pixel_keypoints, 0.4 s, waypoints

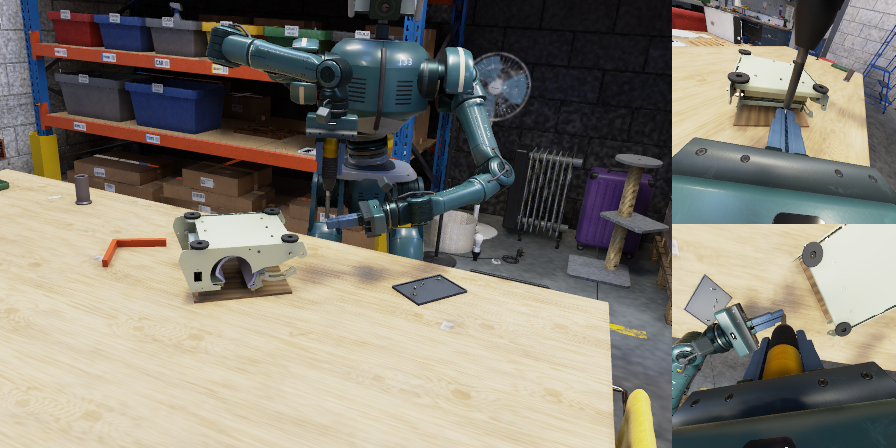R -14 -124 1249, -6 94 35, -100 -5 -2, 35. L -11 -1 1295, -99 15 -3, -8 -36 93, 1. Base. Camera 579, 6 -94 -35

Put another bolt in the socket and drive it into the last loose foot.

R496341502497420502488420502 L544497506493495498494498503 B500500500
